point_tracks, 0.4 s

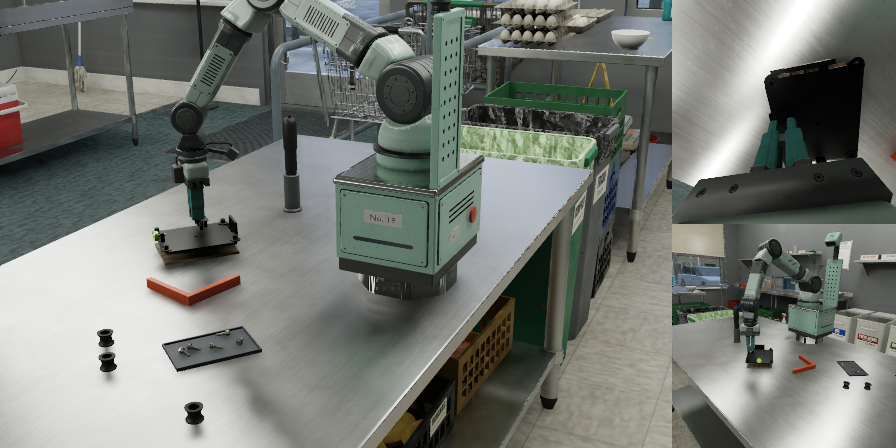R -311 -25 1934, 2 94 35, 36 32 -88, 12. Camera 713, -2 -94 -35
0: (191.8, 160.2, 1.892)
1: (194.3, 209.6, 1.948)
2: (197.4, 213.9, 1.920)

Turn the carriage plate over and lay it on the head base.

0: (191.8, 161.5, 1.893)
1: (194.9, 211.7, 1.944)
2: (196.8, 214.4, 1.926)
